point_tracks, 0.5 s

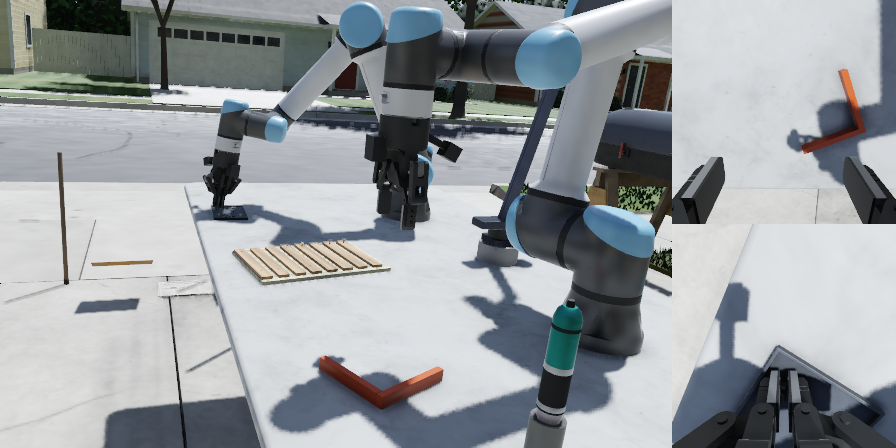R -352 -74 1732, -21 95 21, 67 -1 74, 6. L 91 -16 888, -7 96 26, 31 27 -91, 85. Camera 443, 7 -96 -26
0: (224.8, 159.4, 1.706)
1: (214.4, 198.3, 1.722)
2: (221.5, 198.5, 1.741)
10: (402.4, 134.4, 0.856)
11: (408.9, 221.8, 0.840)
12: (381.1, 204.2, 0.936)

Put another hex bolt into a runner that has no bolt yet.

0: (224.4, 150.4, 1.688)
1: (216.1, 190.4, 1.703)
2: (222.0, 190.6, 1.717)
10: (402.5, 134.4, 0.856)
11: (409.0, 221.8, 0.840)
12: (381.1, 204.2, 0.936)
